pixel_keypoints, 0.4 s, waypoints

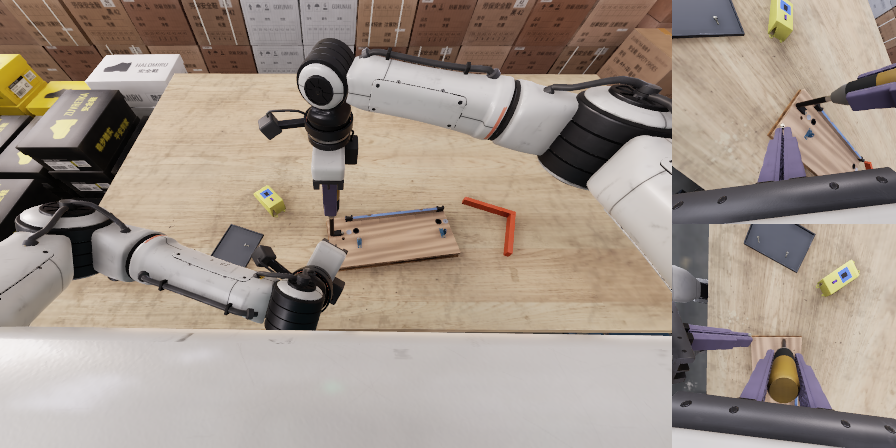R -11 -46 540, 0 52 85, 1 -85 52, 34. L -12 80 572, 15 -9 99, 46 -87 -15, 2. Base. Camera 600, 0 -52 -86

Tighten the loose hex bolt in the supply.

R493402500493479505494453496 L507569530524537513513546522 B500500500
